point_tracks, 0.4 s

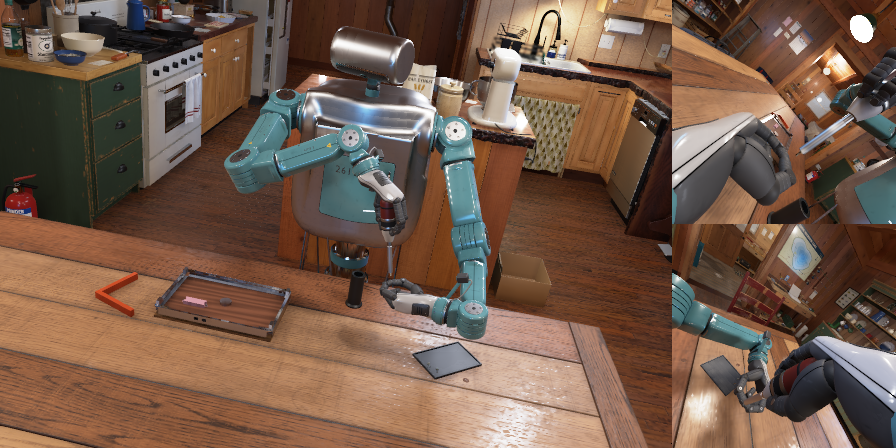R 126 8 1370, 3 93 36, 64 26 -72, 25, tips 15 26 124, 23 66 125, 6 66 124. L 131 141 1424, -44 -44 78, 90 -21 38, 0, tips 17 -40 105, 19 -50 108, 6 -45 64. Base. Camera 911, 12 -89 -44
0: (388.3, 177.8, 1.327)
1: (381.5, 224.1, 1.387)
2: (395.1, 229.1, 1.354)
3: (0.015, 0.026, 0.124)
4: (0.023, 0.066, 0.125)
5: (0.006, 0.066, 0.124)
10: (414.9, 307.6, 1.330)
11: (391.8, 279.3, 1.428)
12: (384.8, 281.3, 1.420)
13: (0.017, -0.040, 0.105)
14: (0.019, -0.050, 0.108)
15: (0.006, -0.045, 0.064)
base: (0.000, 0.000, 0.000)

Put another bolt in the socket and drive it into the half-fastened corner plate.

0: (388.2, 177.4, 1.327)
1: (383.7, 224.5, 1.381)
2: (392.9, 227.9, 1.359)
3: (0.018, 0.058, 0.111)
4: (0.021, 0.051, 0.120)
5: (0.007, 0.052, 0.117)
10: (415.0, 307.5, 1.330)
11: (391.8, 279.2, 1.428)
12: (384.8, 281.3, 1.420)
13: (0.018, -0.043, 0.104)
14: (0.020, -0.048, 0.106)
